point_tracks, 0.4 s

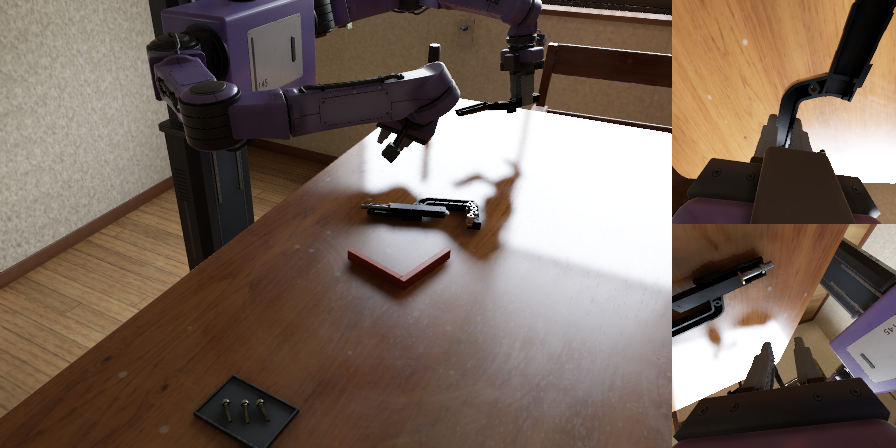R 108 -163 1084, -18 21 96, -93 -35 -10, 30. L 462 -308 1404, 13 93 35, -52 -24 82, 20. Camera 600, -1 -85 -53
0: (411.2, 113.3, 0.968)
1: (403.4, 142.7, 1.086)
2: (379.6, 133.2, 1.081)
10: (520.7, 48.7, 1.362)
11: (515.0, 98.4, 1.420)
12: (527.9, 99.3, 1.387)

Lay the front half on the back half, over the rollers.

0: (406.6, 126.2, 0.968)
1: (402.1, 134.2, 1.090)
2: (377.2, 138.3, 1.083)
10: (493.5, 47.2, 1.336)
11: (496.0, 99.0, 1.349)
12: (501.5, 97.1, 1.331)
